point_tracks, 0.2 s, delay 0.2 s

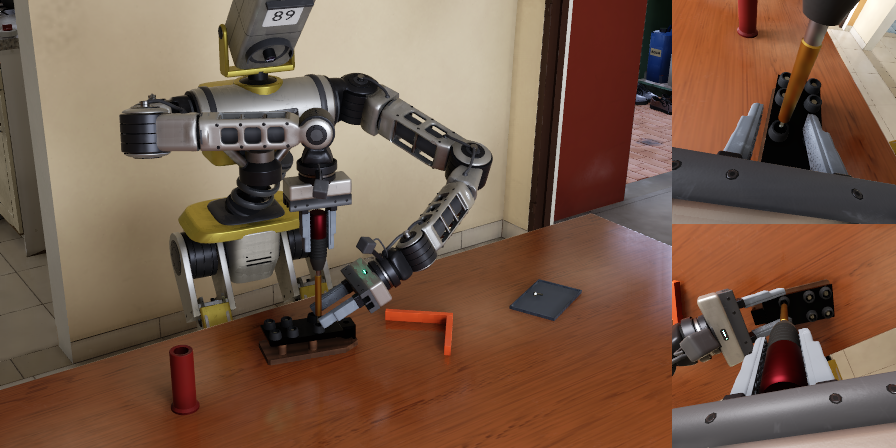R -32 33 1718, 1 92 39, -95 13 -29, 32. L -26 164 1778, -83 55 -7, -31 -36 88, 44. Base. Camera 916, 0 -92 -39
0: (316.1, 177.5, 1.672)
1: (330.9, 239.6, 1.726)
2: (302.8, 243.5, 1.711)
10: (375.6, 276.5, 1.787)
11: (315.7, 305.1, 1.806)
12: (326.2, 320.6, 1.750)
base: (0.000, 0.000, 0.000)

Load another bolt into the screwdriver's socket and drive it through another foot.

0: (316.0, 179.2, 1.673)
1: (328.1, 241.5, 1.725)
2: (305.6, 244.7, 1.713)
10: (375.6, 276.5, 1.787)
11: (315.6, 305.0, 1.806)
12: (326.1, 320.5, 1.750)
